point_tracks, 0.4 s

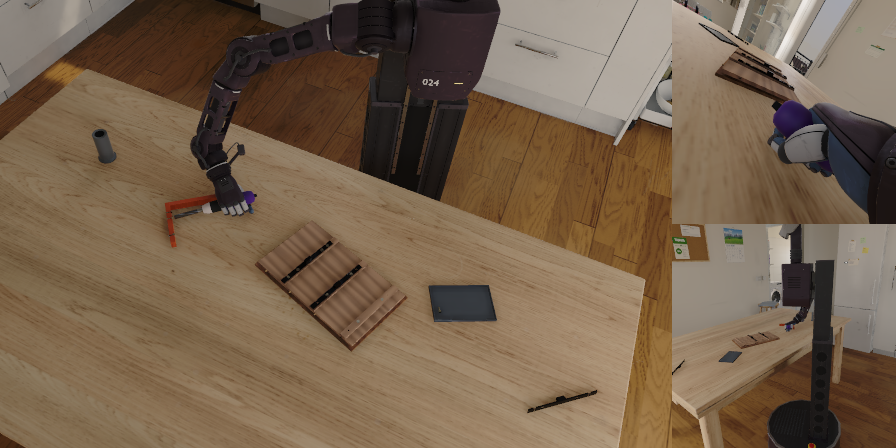R -235 -23 1541, 27 74 62, 36 52 -78, 0, tips 30 51 88, 16 29 63, 5 27 62, -7 24 58, -18 24 54. Base. Camera 1208, 6 -62 -79
0: (226.7, 177.9, 1.467)
1: (243.7, 212.3, 1.549)
2: (245.5, 216.2, 1.533)
3: (0.030, 0.051, 0.088)
4: (0.016, 0.029, 0.063)
5: (0.005, 0.027, 0.062)
6: (-0.007, 0.024, 0.058)
7: (-0.018, 0.024, 0.054)
base: (0.000, 0.000, 0.000)

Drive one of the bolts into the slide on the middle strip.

0: (225.7, 178.0, 1.467)
1: (242.5, 212.4, 1.548)
2: (244.4, 216.3, 1.533)
3: (0.028, 0.061, 0.082)
4: (0.016, 0.038, 0.042)
5: (0.005, 0.039, 0.048)
6: (-0.007, 0.034, 0.043)
7: (-0.017, 0.033, 0.039)
